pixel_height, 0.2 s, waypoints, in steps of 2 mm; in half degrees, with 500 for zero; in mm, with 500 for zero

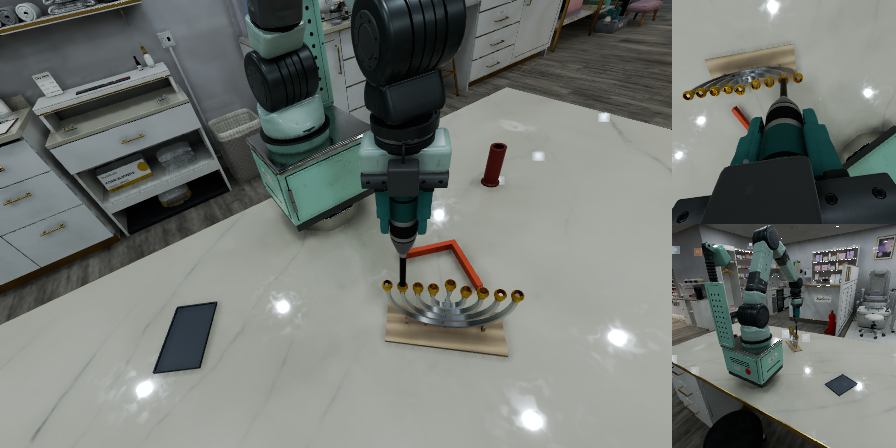R 48 290 299, 0 100 0, -98 0 17, 37. Camera 1330, -10 68 72, 99 15 0

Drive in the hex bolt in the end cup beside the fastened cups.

R401211527500494500484
